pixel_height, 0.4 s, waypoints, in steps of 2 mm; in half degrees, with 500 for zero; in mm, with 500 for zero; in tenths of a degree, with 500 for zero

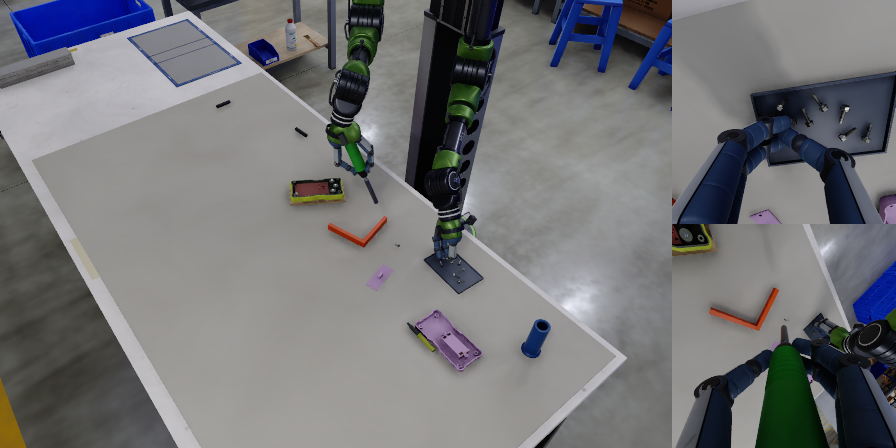R 64 990 1149, 40 90 -18, 91 -40 4, 19, tips 0 -19 144, 12 17 145, -12 19 146. L 309 1217 1028, 1 100 0, 35 0 -94, 0, tips 0 2 142, 12 -1 144, -12 -2 145. Base. Camera 1995, 0 73 69, 100 0 0

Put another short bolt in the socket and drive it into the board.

R359167503500500500485t500529485i500480491m500475489 L443253392t500478485i500517490m500519489 B500500500
